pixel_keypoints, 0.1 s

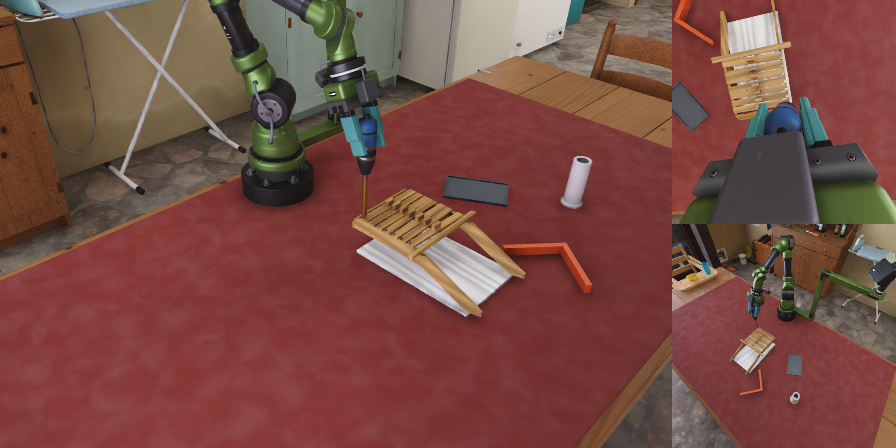R 59 -144 1106, 29 91 29, -70 41 -59, 40. Camera 771, 1 -82 -58

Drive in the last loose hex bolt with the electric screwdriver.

R520282501538377491531383512
